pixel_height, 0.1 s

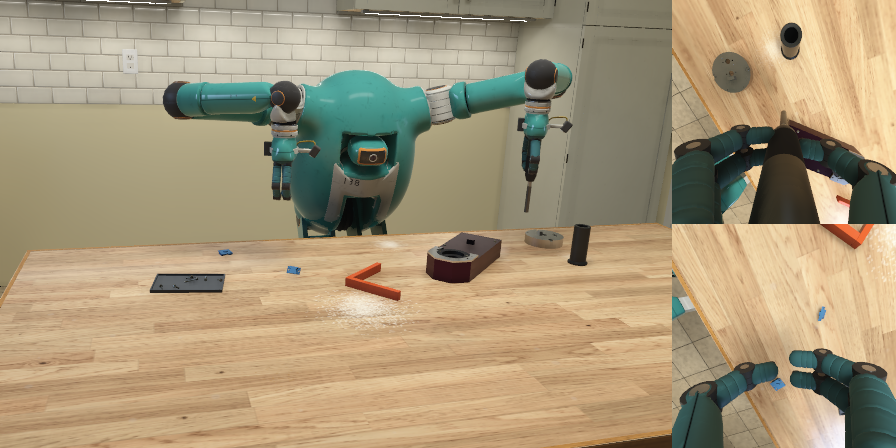R -108 375 1491, 1 100 1, -5 1 -100, 10, tips 0 -14 130, 12 13 131, -12 13 131. L 488 309 1578, 2 100 4, -19 4 -98, 19, tips 0 21 129, 12 -17 130, -12 -15 130. Base. Camera 527, 1 28 96, 100 -4 0

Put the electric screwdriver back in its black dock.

R283198152500500500501t500500500i500500500m500500500 L529171220500500500485t500486494i500512495m500509496 B500531500
